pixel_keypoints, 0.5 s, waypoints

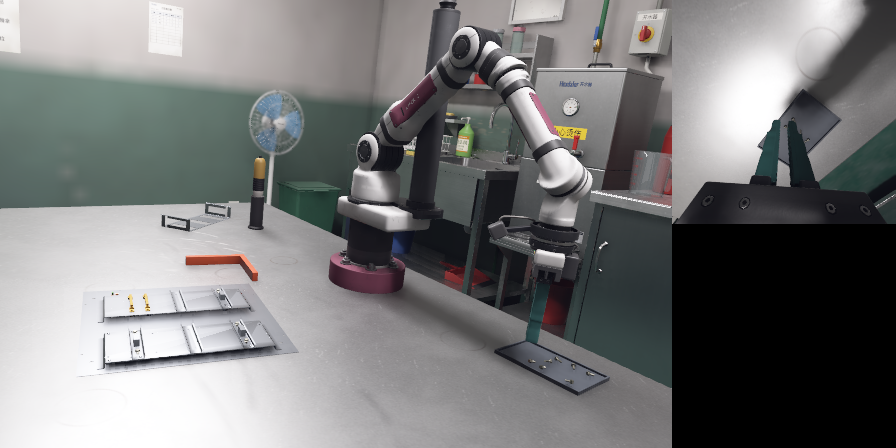R 309 170 810, -11 97 22, 36 -17 92, 10. Camera 376, 10 -97 -22

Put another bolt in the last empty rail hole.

R729565529716676529713664529
